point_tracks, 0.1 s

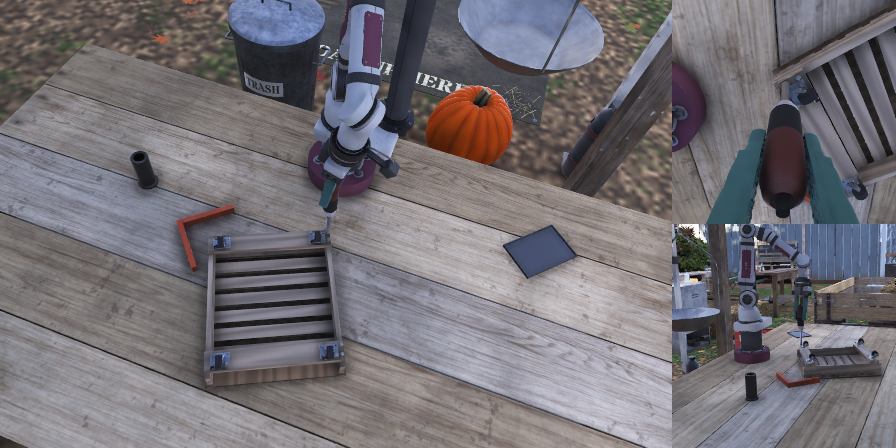R -13 -58 982, -22 47 85, -47 71 -52, 30. Camera 986, 7 -56 -83
0: (342.6, 157.6, 0.879)
1: (334.4, 184.9, 0.995)
2: (322.2, 202.2, 0.969)

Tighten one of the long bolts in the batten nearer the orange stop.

0: (342.4, 159.4, 0.882)
1: (330.7, 191.2, 0.990)
2: (325.8, 198.2, 0.980)
